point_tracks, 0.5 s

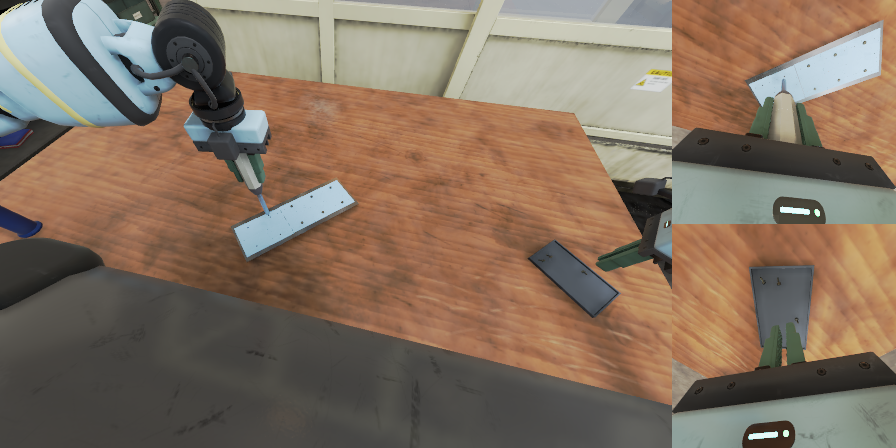R 532 74 438, -11 54 83, 74 -51 43, 8. L -167 -96 437, 0 53 85, 100 5 -3, 30. Base. Camera 1244, 0 -53 -85
0: (697.3, 229.2, 0.338)
1: (605.9, 265.3, 0.431)
2: (609.0, 256.8, 0.444)
10: (223.6, 116.8, 0.335)
11: (262.0, 174.6, 0.437)
12: (237.0, 173.5, 0.438)
base: (0.000, 0.000, 0.000)

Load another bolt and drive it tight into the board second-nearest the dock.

0: (676.2, 244.8, 0.365)
1: (598.6, 274.6, 0.462)
2: (604.4, 266.5, 0.472)
10: (223.6, 116.3, 0.335)
11: (258.2, 174.2, 0.436)
12: (240.7, 173.4, 0.437)
